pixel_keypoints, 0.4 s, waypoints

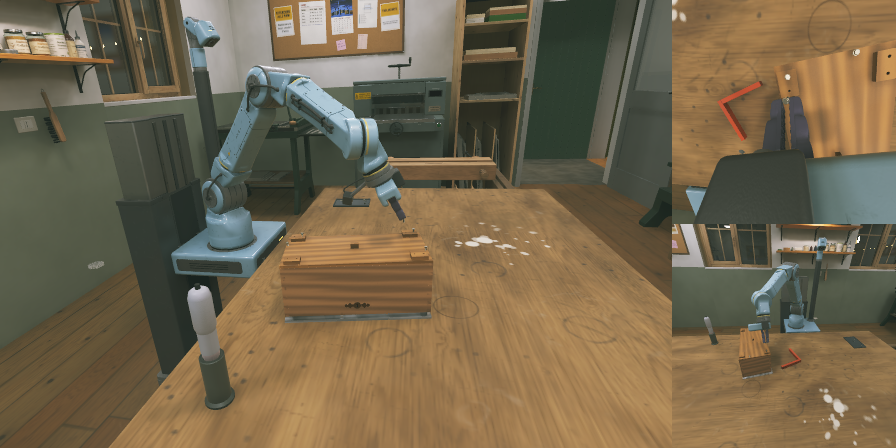R 147 -26 865, 50 81 30, -1 36 -93, 6. Base. Camera 479, -5 -93 -35

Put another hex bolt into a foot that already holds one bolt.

R538418500562482496564487503
